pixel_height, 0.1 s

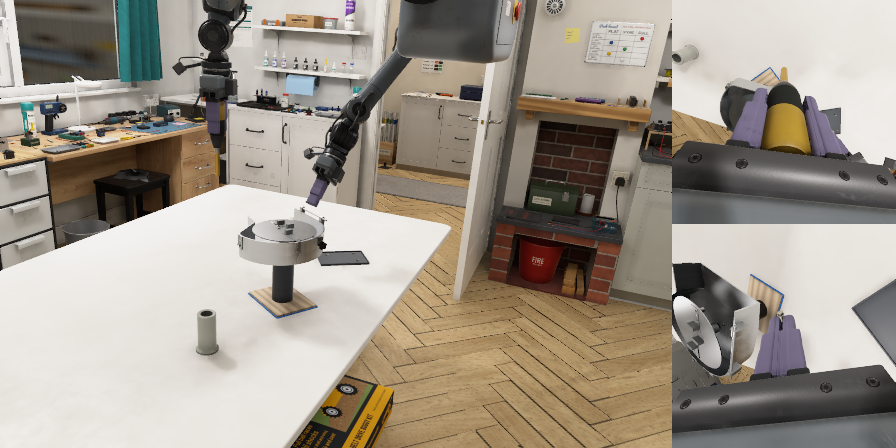R -37 453 1477, -37 82 -44, 31 56 77, 2. L -273 234 1329, 0 100 0, 16 0 99, 36. Base. Camera 652, 2 33 94, 100 -6 0

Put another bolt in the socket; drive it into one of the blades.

R301191229497479525498 L216125418500500500491
